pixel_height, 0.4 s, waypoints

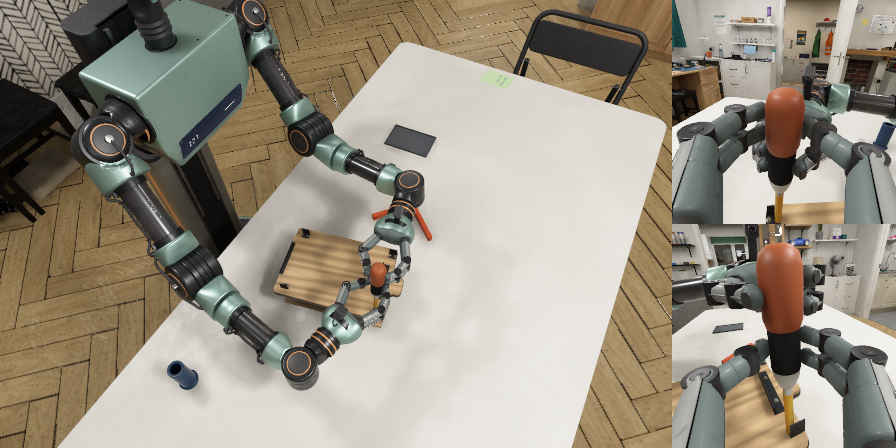R 40 883 423, 66 2 75, 75 -1 -66, 23, tips 0 -20 145, 12 20 147, -12 21 146. L 47 836 432, -36 1 -93, -93 0 36, 27, tips 0 22 145, 12 -22 146, -12 -22 146. Base. Camera 1088, -4 83 56, 100 5 0

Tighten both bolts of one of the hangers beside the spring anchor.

R375286206500500500509t500495500i500506500m500506500 L378272253500500500485t500467483i500527488m500526489 B500500500
